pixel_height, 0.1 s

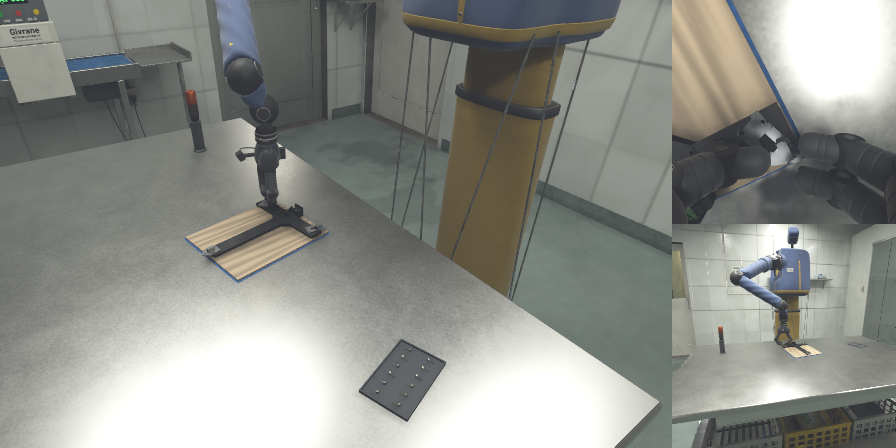R -191 643 1147, -2 100 1, -24 -1 97, 20, tips 0 -22 158, 15 21 160, -15 20 160. Base. Camera 669, 0 54 84, 100 0 0

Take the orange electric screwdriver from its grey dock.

R269196026500500500501t500501500i500500500m500500500
